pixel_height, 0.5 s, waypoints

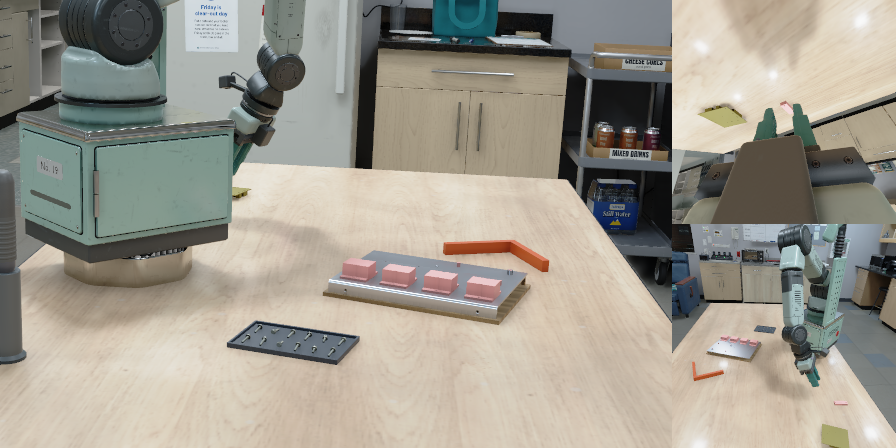R -186 408 2030, -44 88 17, -43 -4 -90, 26. Camera 502, 1 24 97, 100 -4 0

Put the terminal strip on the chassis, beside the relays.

R174168079505468502500
